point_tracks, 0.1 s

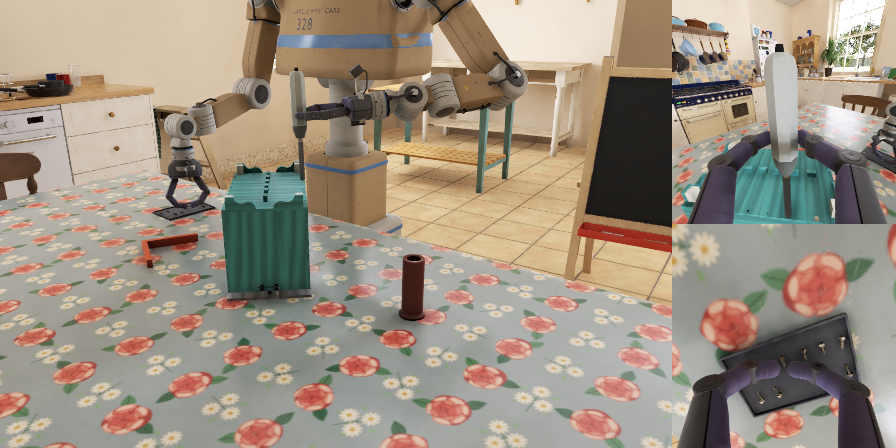R -421 -44 1592, 1 94 33, -92 14 -37, 7, tips 0 -12 130, 0 11 130. L -71 -228 1153, -98 15 -16, -20 -32 93, 23, tips 0 20 145, 0 -19 146. Base. Camera 494, -1 -94 -33
0: (183.8, 166.7, 1.553)
1: (192.9, 206.9, 1.597)
2: (183.2, 208.2, 1.587)
3: (0.000, -0.012, 0.130)
4: (0.000, 0.011, 0.130)
10: (356.6, 106.8, 1.173)
11: (299.1, 111.8, 1.173)
12: (302.1, 114.7, 1.133)
13: (0.000, 0.020, 0.145)
14: (0.000, -0.019, 0.146)
base: (0.000, 0.000, 0.000)

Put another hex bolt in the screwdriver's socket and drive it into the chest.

0: (183.8, 166.6, 1.553)
1: (193.0, 206.9, 1.598)
2: (183.2, 208.1, 1.587)
3: (0.000, -0.013, 0.130)
4: (0.000, 0.012, 0.130)
10: (356.9, 108.7, 1.174)
11: (300.1, 114.8, 1.169)
12: (302.0, 116.7, 1.143)
13: (0.000, -0.005, 0.134)
14: (0.000, 0.020, 0.124)
